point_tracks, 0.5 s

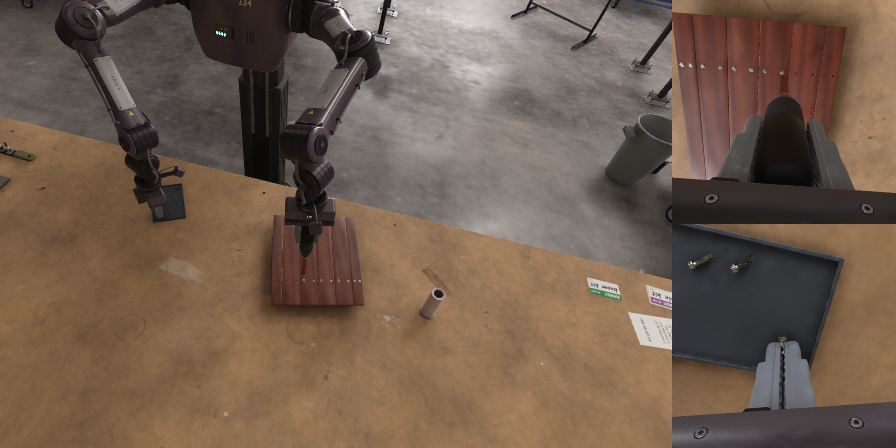R -541 -33 1269, -12 63 77, 56 68 -47, 2. L -70 32 1009, -12 63 77, -99 -3 -13, 33. Base. Camera 1038, 12 -63 -77
0: (148.9, 184.5, 1.177)
1: (156.4, 209.8, 1.274)
2: (158.9, 214.5, 1.264)
10: (309.8, 203.5, 0.916)
11: (295.2, 236.0, 1.005)
12: (317.2, 236.7, 1.012)
base: (0.000, 0.000, 0.000)

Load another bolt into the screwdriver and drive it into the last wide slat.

0: (155.0, 180.0, 1.176)
1: (172.3, 210.0, 1.263)
2: (172.1, 213.9, 1.248)
10: (284.7, 187.5, 0.935)
11: (275.2, 217.9, 1.029)
12: (283.3, 219.7, 1.031)
